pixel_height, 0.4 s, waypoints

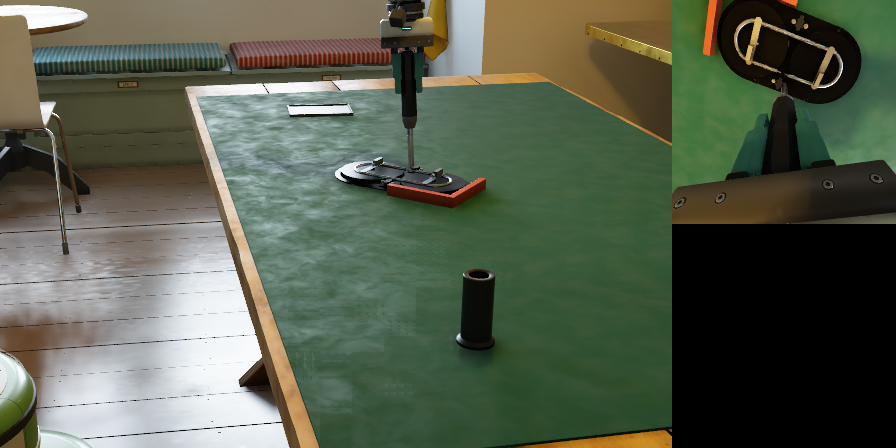R 136 410 1887, 6 100 -8, -100 6 5, 28. Base. Camera 578, 0 34 94, 100 0 0

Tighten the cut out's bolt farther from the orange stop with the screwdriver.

R413086169508500506472 B500500500
